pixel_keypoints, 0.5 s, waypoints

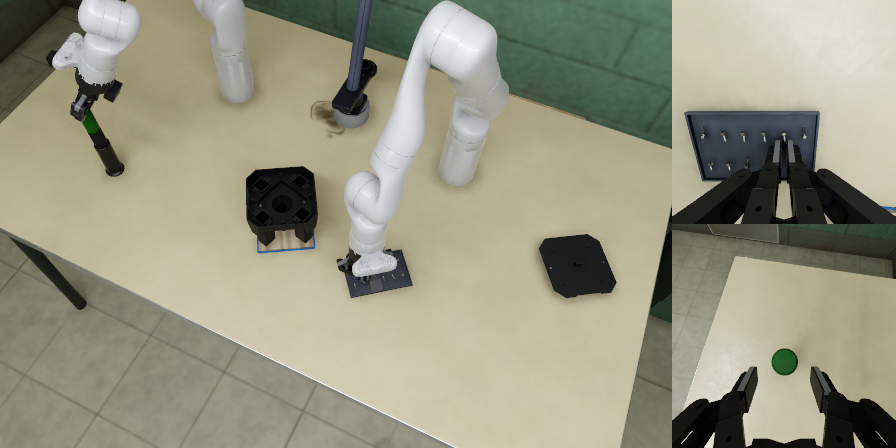R -556 -269 1299, -48 33 81, 27 -82 50, 58. L 64 111 1327, -1 52 85, -98 18 -12, 5. Camera 1987, 1 -52 -85

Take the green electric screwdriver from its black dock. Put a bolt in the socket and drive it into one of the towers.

R257291526243349525258315522 L529536506520576505533572506
